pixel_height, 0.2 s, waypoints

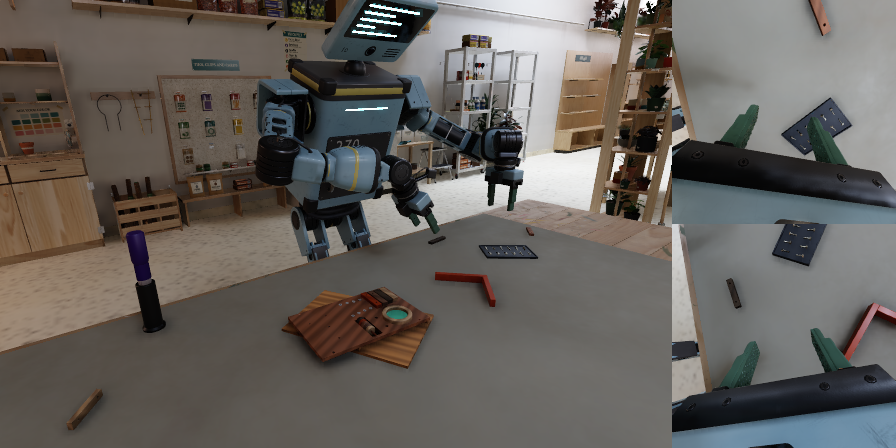R 248 353 1035, 48 84 26, 49 -1 -87, 70. L 538 350 1215, 0 100 0, 48 0 -88, 67. Base. Camera 472, -1 31 95, 100 3 0

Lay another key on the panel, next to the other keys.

R412227120495499509500 L500204122500500500500 B500500500
